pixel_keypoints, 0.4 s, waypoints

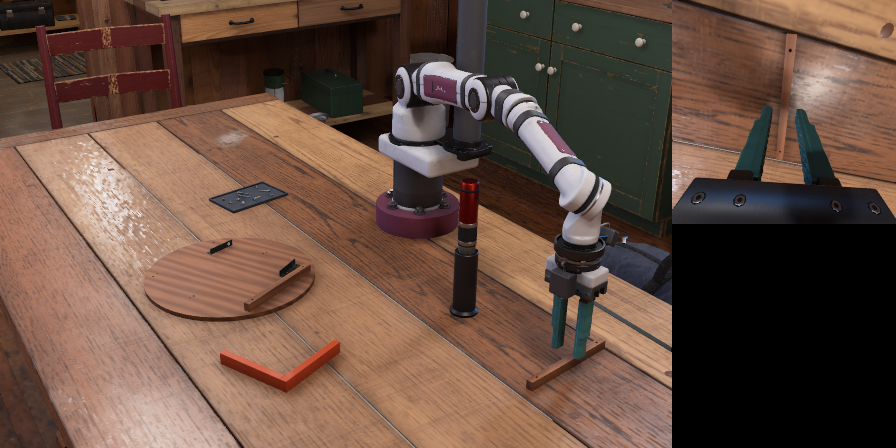R 346 180 1299, 2 91 42, 63 31 -71, 28. Camera 1509, -2 -91 -41

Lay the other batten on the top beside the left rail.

R735595508716690507741710507
